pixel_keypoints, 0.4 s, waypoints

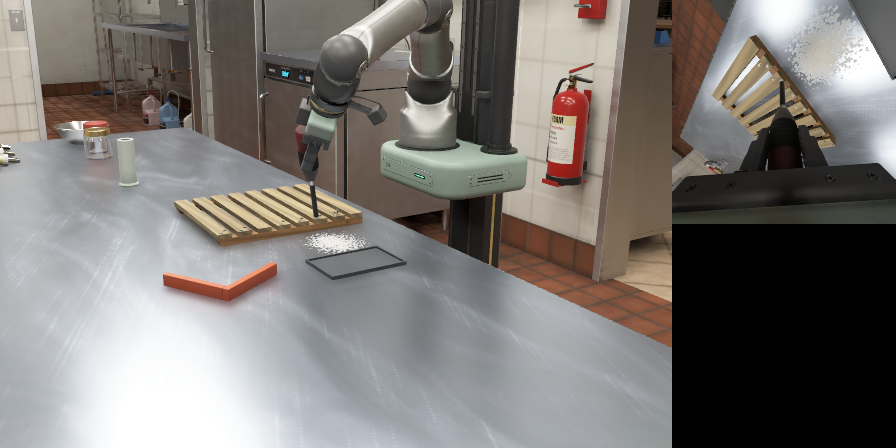R -48 -122 1371, -27 66 70, -15 69 -70, 35. Base. Camera 455, 0 -95 -30

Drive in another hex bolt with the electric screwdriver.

R506285545489362528484377529 B500500500
